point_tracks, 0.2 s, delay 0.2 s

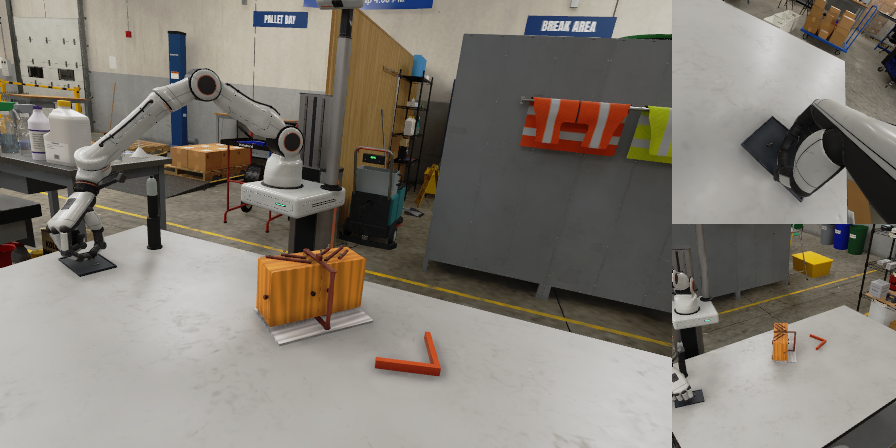R -710 101 1104, 18 93 32, -35 37 -86, 0, tips 24 55 154, 26 76 156, 9 62 101, -14 57 90, -30 56 81. Base. Camera 503, 10 -95 -30
0: (73.3, 219.4, 1.065)
1: (93.0, 256.5, 1.113)
2: (86.8, 259.6, 1.096)
3: (0.024, 0.055, 0.154)
4: (0.026, 0.076, 0.156)
5: (0.009, 0.062, 0.101)
6: (-0.014, 0.057, 0.090)
7: (-0.030, 0.056, 0.081)
base: (0.000, 0.000, 0.000)

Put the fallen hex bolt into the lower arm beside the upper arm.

0: (72.9, 218.5, 1.064)
1: (92.7, 255.6, 1.111)
2: (86.4, 258.7, 1.094)
5: (0.009, 0.062, 0.102)
6: (-0.014, 0.057, 0.089)
7: (-0.030, 0.056, 0.082)
